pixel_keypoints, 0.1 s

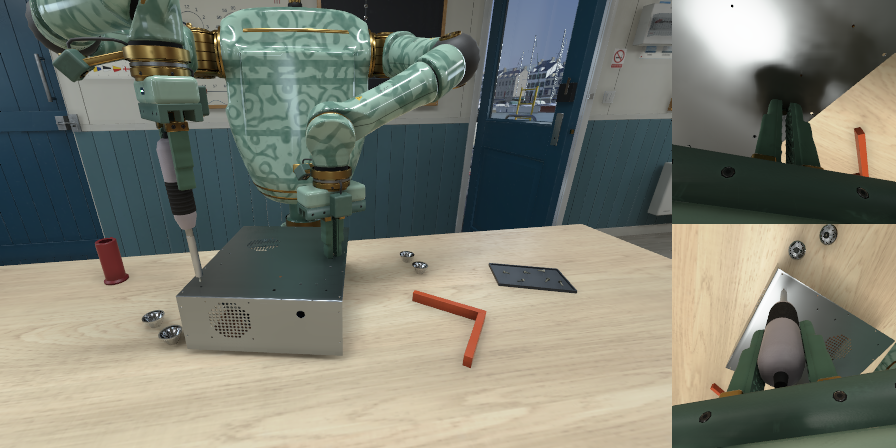R -207 -63 422, 0 93 38, -64 -29 72, 31. L -6 48 577, 1 94 35, 89 -17 42, 6. Base. Camera 364, -1 -94 -35

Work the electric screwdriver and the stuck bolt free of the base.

R327282498347430525344427473 L495447504501539502491542506 B500500500
